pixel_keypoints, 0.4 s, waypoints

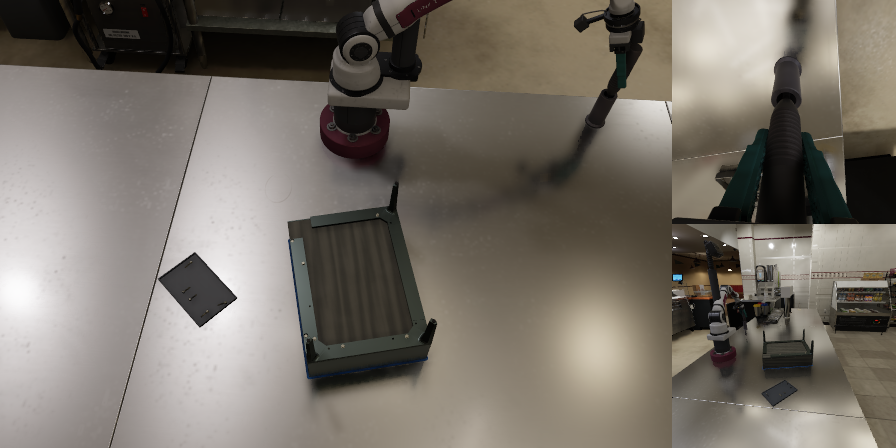R 658 -337 1348, 36 64 68, 42 -76 49, 32. Camera 1108, 0 -54 -84

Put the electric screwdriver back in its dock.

R782214502782285508784278496
